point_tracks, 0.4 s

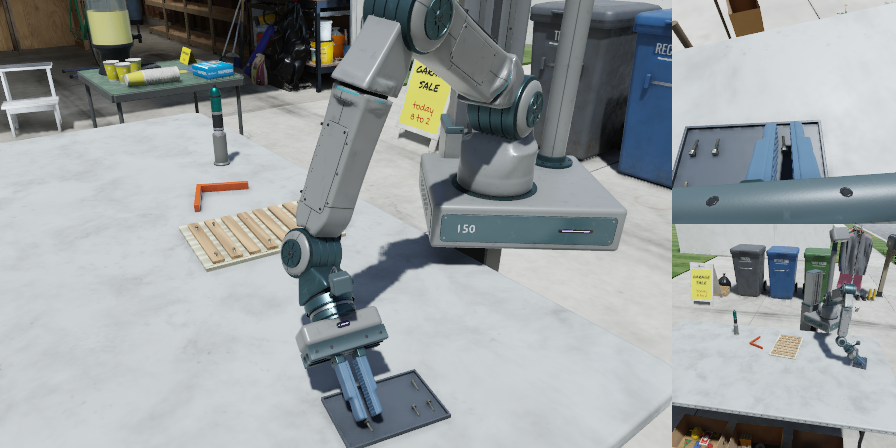R 39 235 702, 33 87 -37, -91 19 -37, 11. Base. Camera 556, 0 -90 -44
0: (334.3, 319.3, 0.746)
1: (376.2, 403.1, 0.707)
2: (354.7, 410.8, 0.696)
base: (0.000, 0.000, 0.000)

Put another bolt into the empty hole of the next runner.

0: (333.5, 320.2, 0.748)
1: (375.6, 403.6, 0.710)
2: (354.3, 411.3, 0.698)
